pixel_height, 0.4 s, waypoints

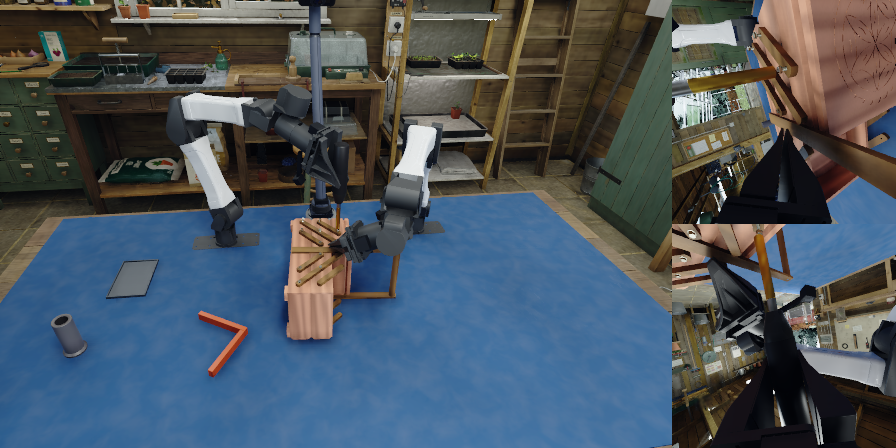R 20 439 845, 79 32 -52, 55 1 84, 35. L 7 571 775, -88 46 15, 38 84 -40, 3. Camera 744, 1 55 83, 100 -2 0

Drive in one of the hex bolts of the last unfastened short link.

R340181302500499500490 L332243174500500500501
